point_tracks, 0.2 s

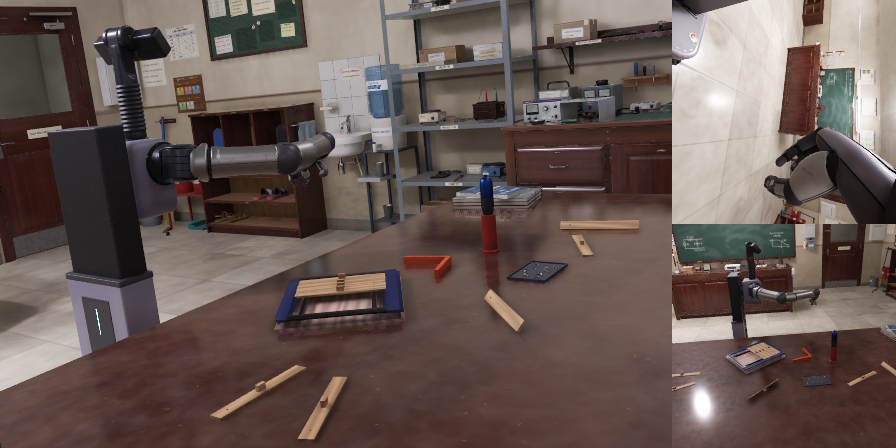R -120 -131 2394, 8 65 76, -100 2 9, 7, tips 12 25 104, 13 54 105, 6 36 62, -8 34 55. Base. Camera 526, -11 -97 -20
0: (294.8, 158.3, 2.303)
1: (303.2, 183.7, 2.393)
2: (295.2, 184.0, 2.395)
3: (0.012, 0.025, 0.104)
4: (0.013, 0.054, 0.105)
5: (0.006, 0.036, 0.062)
6: (-0.008, 0.034, 0.055)
base: (0.000, 0.000, 0.000)

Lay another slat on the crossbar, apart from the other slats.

0: (294.5, 158.1, 2.301)
1: (302.9, 183.5, 2.392)
2: (295.0, 183.7, 2.394)
4: (0.013, 0.053, 0.105)
base: (-0.043, -0.012, 0.000)
